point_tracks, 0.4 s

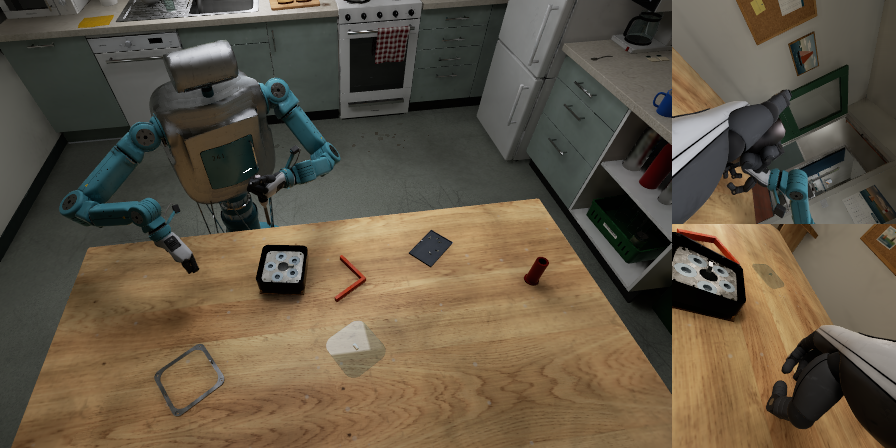R -462 139 1230, 3 67 74, 73 50 -47, 5, tips 18 32 106, 18 62 108, 6 43 74. L -282 -128 1141, -95 -17 -25, -2 -79 61, 0, tips 66 -95 79, 21 -31 69, 5 -32 60. Base. Camera 1902, -3 -67 -75
0: (176.6, 243.1, 1.141)
1: (186.9, 264.7, 1.236)
2: (191.4, 269.1, 1.224)
3: (0.018, 0.032, 0.106)
4: (0.018, 0.062, 0.108)
5: (0.006, 0.043, 0.074)
10: (279.4, 187.4, 1.171)
11: (239.4, 177.2, 1.147)
12: (238.5, 182.1, 1.135)
13: (0.066, -0.095, 0.079)
14: (0.021, -0.031, 0.069)
15: (0.005, -0.032, 0.060)
base: (0.000, 0.000, 0.000)

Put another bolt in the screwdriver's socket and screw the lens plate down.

0: (176.6, 243.1, 1.141)
1: (186.9, 264.7, 1.236)
2: (191.3, 269.1, 1.224)
5: (0.006, 0.043, 0.073)
10: (278.4, 202.8, 1.199)
11: (239.8, 191.8, 1.180)
12: (238.6, 196.8, 1.168)
13: (0.064, -0.096, 0.079)
14: (0.022, -0.032, 0.065)
15: (0.005, -0.034, 0.058)
